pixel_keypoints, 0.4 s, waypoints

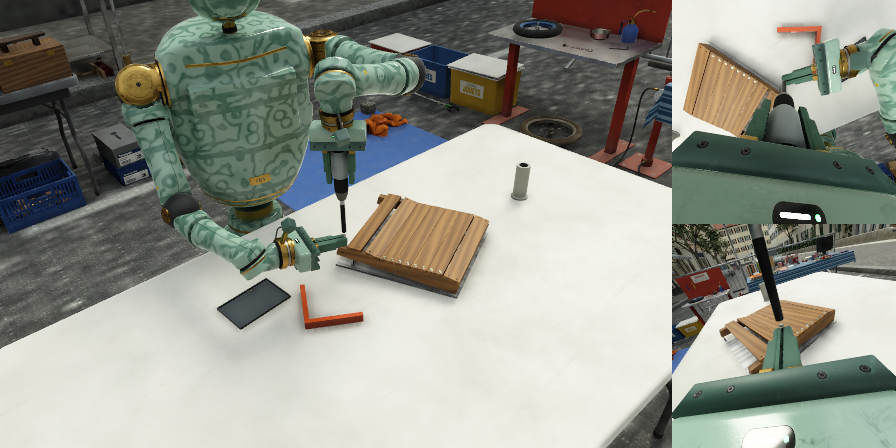R 11 38 1266, 92 -18 36, 40 50 -77, 2. L 10 -99 1172, 6 82 57, -99 -2 13, 36. Base. Camera 893, -6 -82 -57

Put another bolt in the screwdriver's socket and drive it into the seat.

R454539500503521498505526502 L500355503492433502515433503
